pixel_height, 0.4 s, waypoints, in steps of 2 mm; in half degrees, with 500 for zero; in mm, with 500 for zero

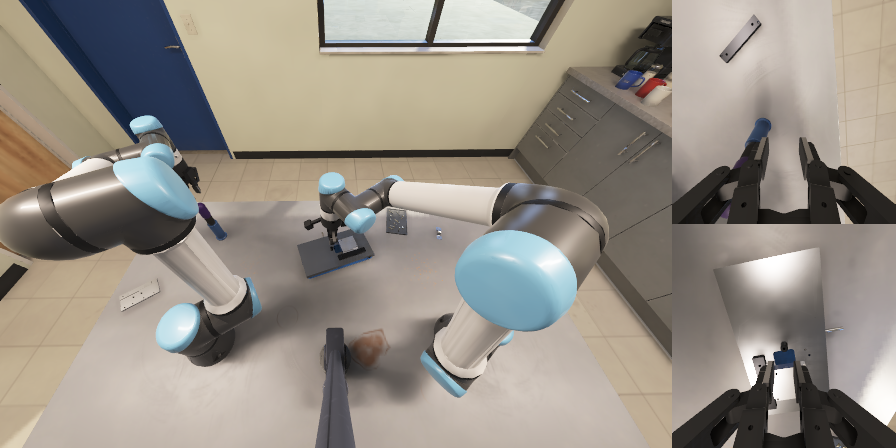R -17 726 479, -1 100 0, -17 0 99, 22. L -576 646 646, 1 100 -1, 19 1 98, 35. Camera 1616, 0 80 60, 100 0 0

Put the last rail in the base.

R331236445500500500500 L172205458500554501500
